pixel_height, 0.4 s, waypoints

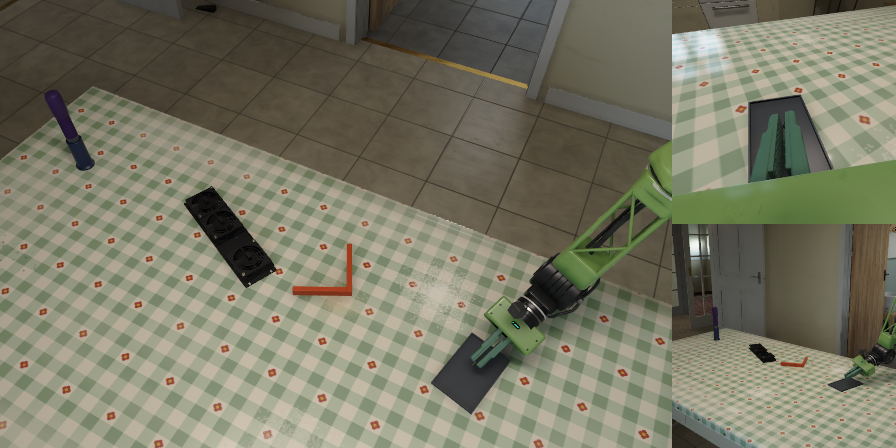R 273 1047 482, -74 38 -56, -66 -22 72, 6. Base. Camera 1084, 0 78 63, 100 0 0

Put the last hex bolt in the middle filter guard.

R468357043537460534494 B500500500
